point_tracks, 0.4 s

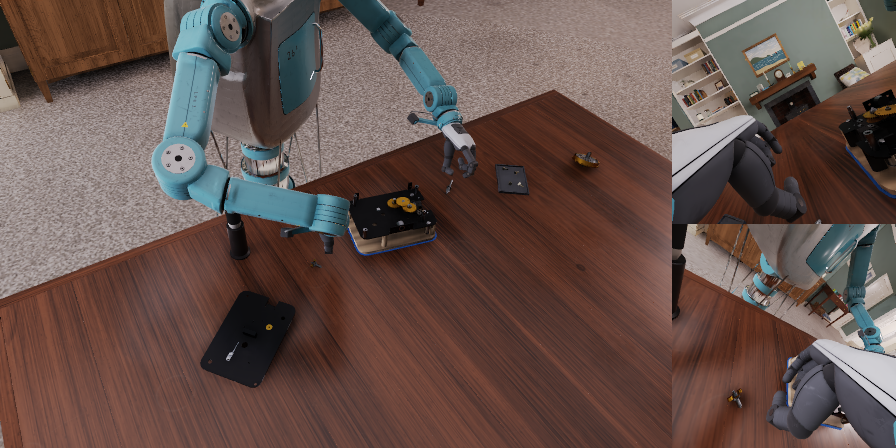R -12 41 1178, 3 68 73, 9 -73 68, 7, tips 18 31 106, 18 63 108, 6 44 74. L 306 -115 1319, 0 98 22, -47 -20 86, 25, tips 16 -19 106, 16 -74 108, 6 -44 74. Base. Camera 1698, 0 -70 -72
0: (327.6, 203.2, 1.090)
1: (329.3, 246.1, 1.168)
2: (330.4, 237.0, 1.187)
3: (0.018, 0.031, 0.106)
4: (0.018, 0.063, 0.108)
5: (0.006, 0.044, 0.074)
10: (459.9, 128.6, 1.293)
11: (451.2, 176.1, 1.339)
12: (463.4, 178.3, 1.300)
13: (0.016, -0.019, 0.106)
14: (0.016, -0.074, 0.108)
15: (0.006, -0.044, 0.074)
base: (0.000, 0.000, 0.000)

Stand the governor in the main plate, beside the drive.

0: (317.3, 211.5, 1.085)
1: (317.3, 254.5, 1.162)
2: (319.7, 245.3, 1.181)
4: (0.017, 0.063, 0.108)
5: (0.006, 0.044, 0.075)
10: (460.0, 128.6, 1.293)
11: (451.3, 176.2, 1.339)
12: (463.4, 178.4, 1.300)
13: (0.016, -0.018, 0.107)
14: (0.016, -0.075, 0.108)
